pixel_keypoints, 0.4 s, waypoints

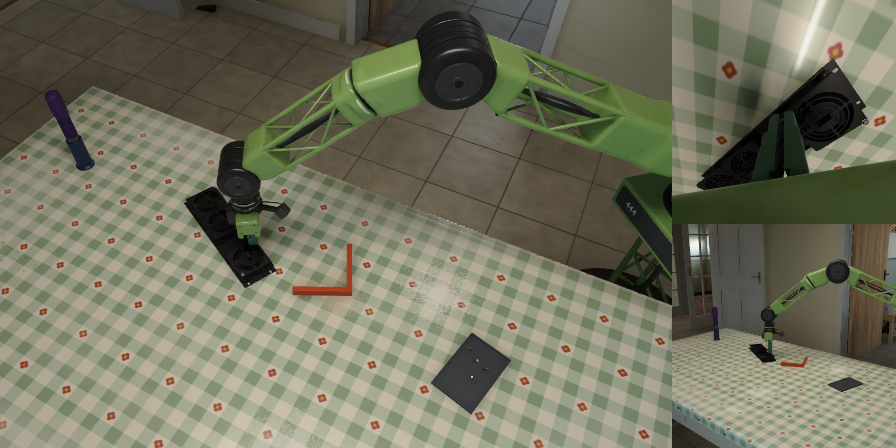R -192 42 1325, 0 62 78, 11 78 -62, 4. Base. Camera 1084, 0 -63 -78

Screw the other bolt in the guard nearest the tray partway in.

R411476502419522499416529503 B500500500
